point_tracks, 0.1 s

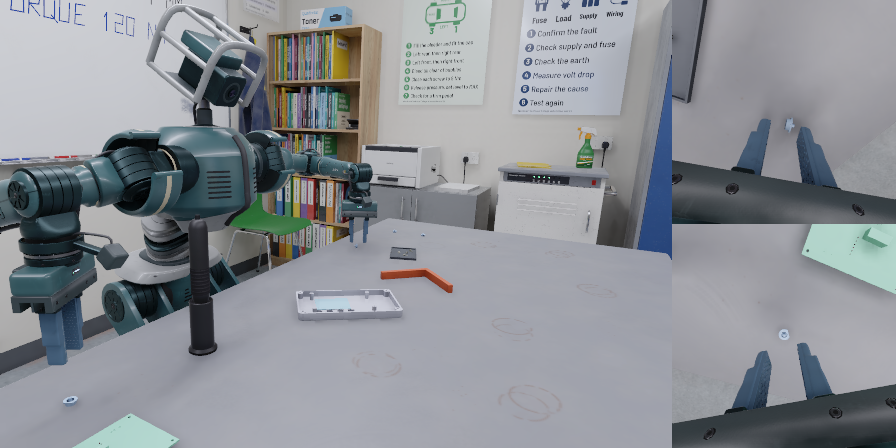R -358 164 590, -2 98 22, 5 22 -97, 30. L 71 46 1421, -2 98 22, -100 -3 1, 31. Base. Camera 379, 2 -98 -22
0: (54.0, 259.8, 0.564)
1: (74.5, 337.7, 0.614)
2: (54.0, 356.3, 0.565)
10: (358.5, 200.4, 1.395)
11: (349.2, 237.3, 1.421)
12: (365.1, 237.7, 1.421)
base: (0.000, 0.000, 0.000)

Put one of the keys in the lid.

0: (53.9, 259.8, 0.563)
1: (74.5, 337.7, 0.614)
2: (53.9, 356.3, 0.565)
10: (358.9, 202.6, 1.395)
11: (349.7, 239.4, 1.421)
12: (365.5, 239.8, 1.421)
